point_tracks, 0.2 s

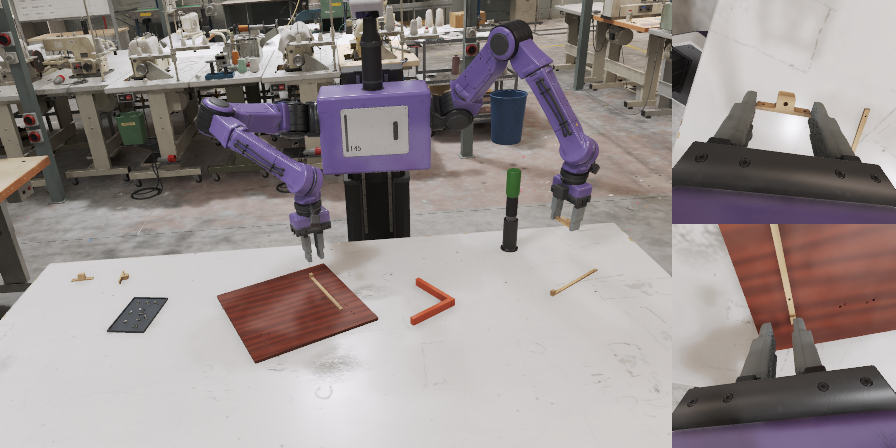R -57 81 1516, 10 91 40, -91 25 -33, 23. L 628 -11 1577, 4 86 51, 41 46 -79, 61. Base. Camera 1562, -7 -90 -43
0: (308.0, 211.9, 1.468)
1: (320.8, 251.6, 1.523)
2: (305.9, 255.9, 1.509)
10: (571.9, 179.9, 1.516)
11: (575.1, 225.9, 1.545)
12: (553.7, 212.6, 1.609)
base: (0.000, 0.000, 0.000)

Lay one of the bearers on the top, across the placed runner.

0: (319.5, 200.9, 1.459)
1: (336.7, 242.3, 1.499)
2: (321.1, 246.7, 1.491)
10: (562.4, 183.5, 1.477)
11: (561.8, 227.9, 1.525)
12: (539.9, 215.1, 1.570)
